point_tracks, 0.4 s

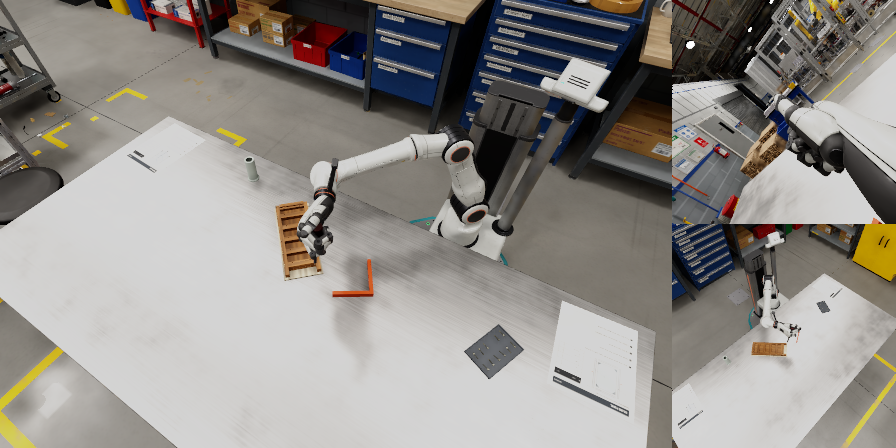R 4 76 972, 55 70 -45, -83 41 -37, 0, tips 92 136 113, 31 59 95, 7 54 89, -17 52 77, -41 61 93. Base. Camera 1847, 0 -63 -78
0: (312.4, 220.0, 1.026)
1: (339.7, 250.4, 0.976)
2: (333.4, 253.8, 0.968)
3: (0.092, 0.136, 0.113)
4: (0.031, 0.059, 0.095)
5: (0.007, 0.054, 0.089)
6: (-0.017, 0.052, 0.077)
7: (-0.041, 0.061, 0.093)
base: (0.000, 0.000, 0.000)

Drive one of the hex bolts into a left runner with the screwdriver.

0: (289.4, 206.5, 1.055)
1: (312.5, 234.0, 0.992)
2: (305.8, 236.8, 0.984)
3: (0.091, 0.136, 0.113)
4: (0.031, 0.061, 0.091)
5: (0.007, 0.057, 0.085)
6: (-0.017, 0.054, 0.076)
7: (-0.041, 0.062, 0.092)
